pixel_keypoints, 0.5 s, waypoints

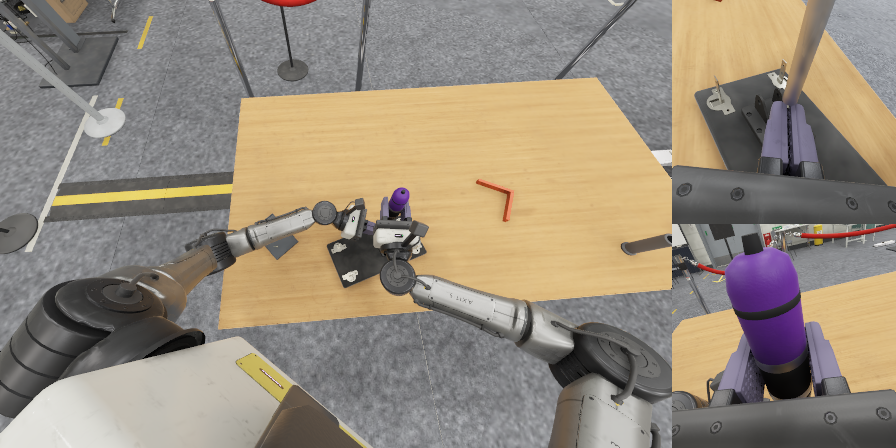R 141 -46 541, 5 -94 34, 100 5 -2, 36. L 127 20 700, 94 30 13, -24 90 -35, 1. Base. Head 34 68. Camera 1515, 0 -37 -93

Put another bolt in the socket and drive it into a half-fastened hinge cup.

R541537509554468502563473498 L503491500539511503540506498 B500500500
